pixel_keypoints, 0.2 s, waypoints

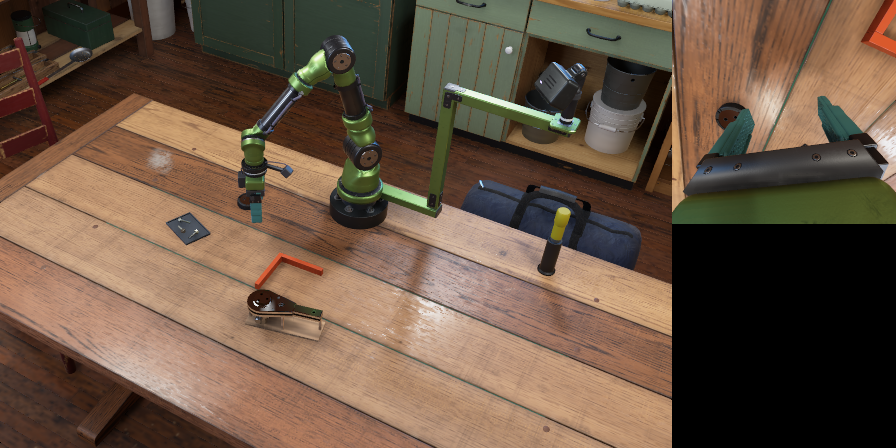R -218 -48 2004, -2 76 65, 6 65 -76, 90. Camera 1348, 3 -76 -65

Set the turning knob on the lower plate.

R416411515423446514412481515
